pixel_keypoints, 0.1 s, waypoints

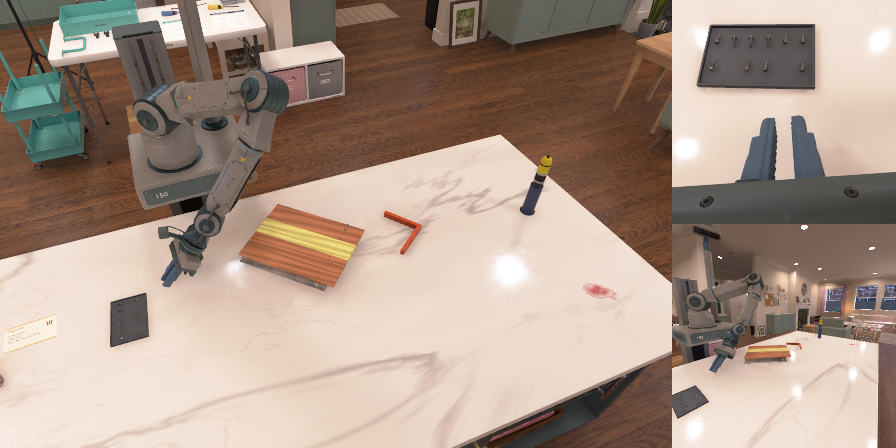R -464 154 1243, -61 73 30, -44 -63 64, 12. Base. Camera 1047, -1 -71 -70

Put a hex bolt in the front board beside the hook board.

R333554491304603482303590483 B500500500
